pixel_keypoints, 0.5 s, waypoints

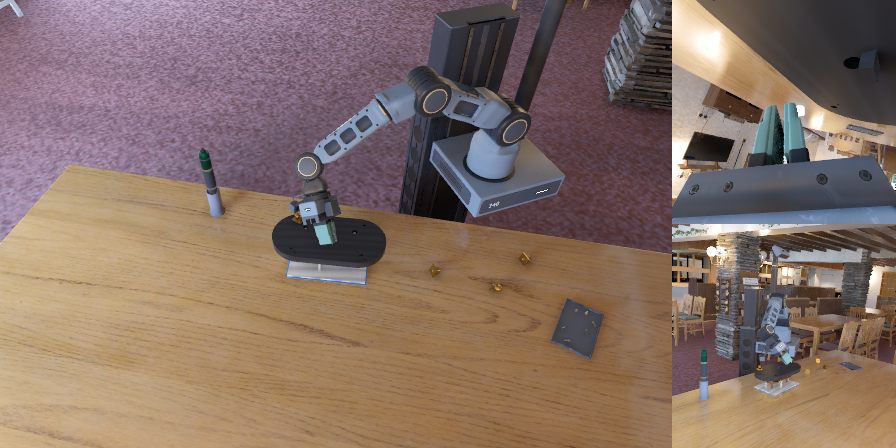R -21 37 1235, 24 96 12, 57 -24 79, 6. Base. Camera 1088, 1 -68 -73

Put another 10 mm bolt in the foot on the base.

R460404552463471556469470545 B500500499
